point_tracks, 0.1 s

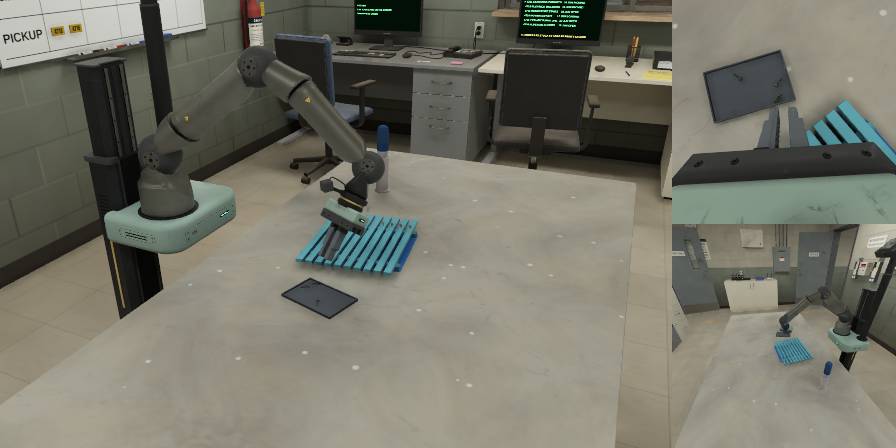R -21 69 1408, -43 90 5, -60 -33 73, 11. Base. Camera 725, -2 -91 -42
0: (348.1, 206.5, 1.401)
1: (329.8, 255.0, 1.397)
2: (322.1, 250.2, 1.419)
base: (0.000, 0.000, 0.000)

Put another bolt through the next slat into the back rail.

0: (345.4, 209.8, 1.398)
1: (328.9, 259.0, 1.382)
2: (319.6, 254.7, 1.402)
